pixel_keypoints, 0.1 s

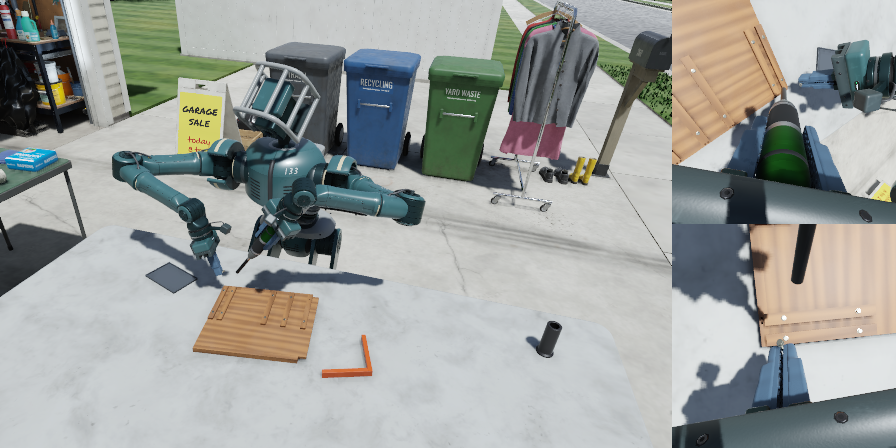R -365 145 1374, 28 89 37, 2 38 -93, 2. L -205 45 1258, -58 61 53, -55 -78 29, 35. Base. Camera 930, 4 -86 -51

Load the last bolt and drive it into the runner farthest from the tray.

R373519492389568491388571498 L449482500426517495429526504 B500500500
